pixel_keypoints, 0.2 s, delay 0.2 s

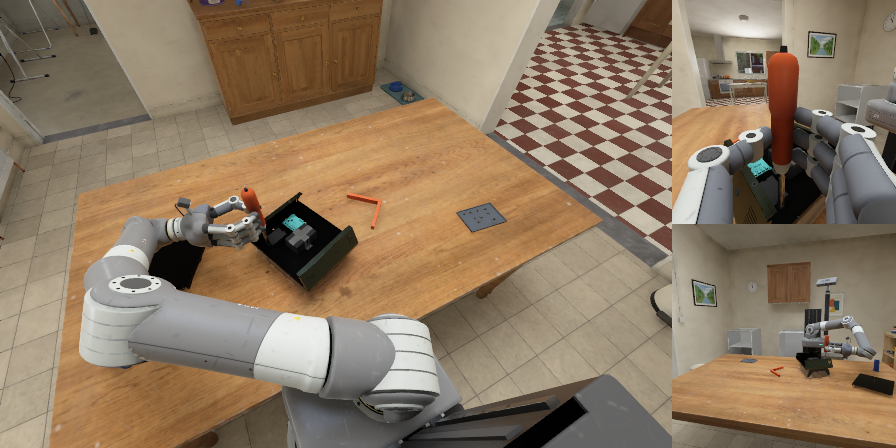R -220 -18 735, 98 -17 9, 19 81 -56, 23, tips 0 -26 175, 30 19 178, 0 20 178, -30 21 178. Base. Camera 782, 0 -62 -79

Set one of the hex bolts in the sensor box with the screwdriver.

R371502505417484499418496510t500522492i500488496m500487496r500489497 B500500500
